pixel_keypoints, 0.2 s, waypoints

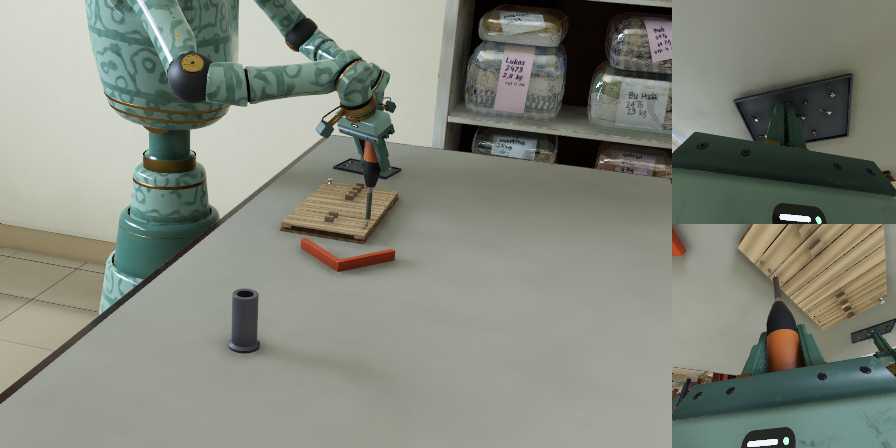R 81 -126 1788, 27 74 62, -70 -29 65, 37. L 78 -161 2275, -6 94 34, 59 31 -74, 3. Base. Camera 643, 6 -94 -34

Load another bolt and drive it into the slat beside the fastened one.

R524337501542411508534408494 L533338500533408499526403501 B500499500
